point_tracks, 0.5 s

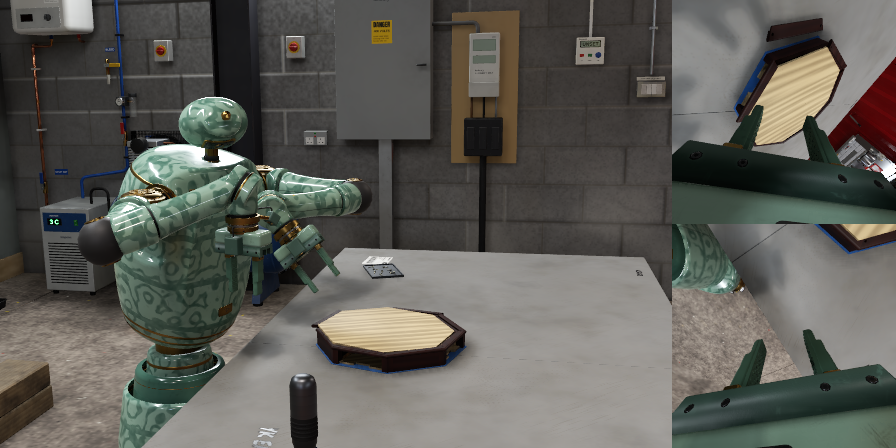R -187 131 1658, 2 98 19, 88 8 -47, 50. L -27 129 1860, 61 79 -10, 77 -62 -13, 54. Base. Camera 1373, -2 -98 -19
0: (242.1, 229.4, 1.634)
1: (230.6, 284.3, 1.674)
2: (258.5, 288.1, 1.641)
10: (292.0, 237.9, 1.872)
11: (335.6, 268.8, 1.856)
12: (311.2, 288.2, 1.865)
base: (0.000, 0.000, 0.000)

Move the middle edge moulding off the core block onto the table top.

0: (242.1, 229.4, 1.634)
1: (230.5, 284.3, 1.674)
2: (258.5, 288.2, 1.641)
10: (286.3, 251.1, 1.880)
11: (328.0, 281.1, 1.841)
12: (308.5, 299.9, 1.875)
